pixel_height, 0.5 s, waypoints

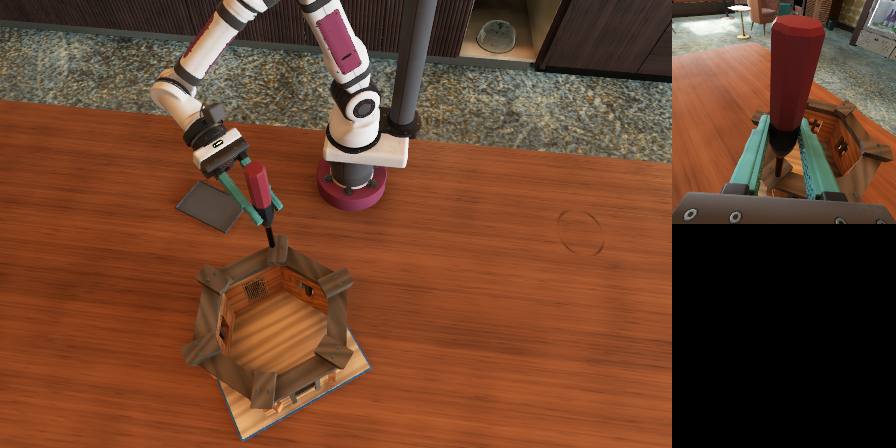R -111 629 420, 62 42 -67, -73 0 -68, 30. Camera 936, 0 85 53, 100 0 0

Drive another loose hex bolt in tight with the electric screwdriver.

R265210305500500501471
